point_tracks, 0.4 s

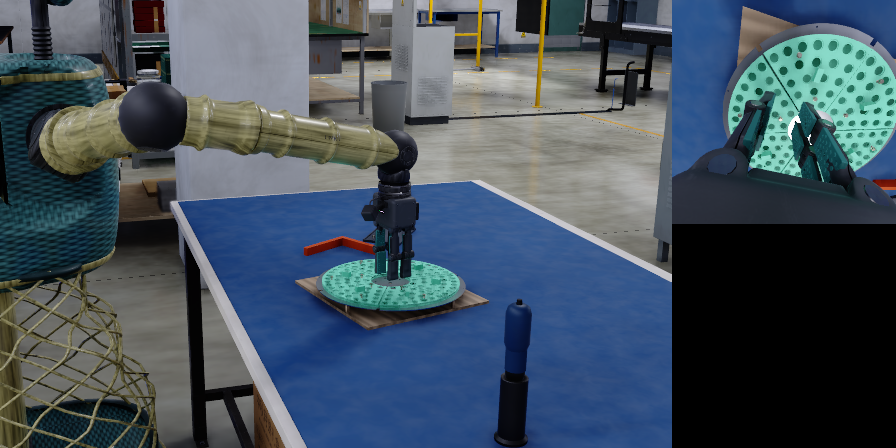R 113 85 1754, 0 96 28, -48 -24 84, 34. Base. Camera 646, 0 -96 -27
0: (393.1, 207.4, 1.721)
1: (399.2, 269.5, 1.732)
2: (384.9, 261.8, 1.777)
base: (0.000, 0.000, 0.000)

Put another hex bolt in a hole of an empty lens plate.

0: (393.5, 203.2, 1.737)
1: (400.7, 264.5, 1.750)
2: (384.1, 257.4, 1.792)
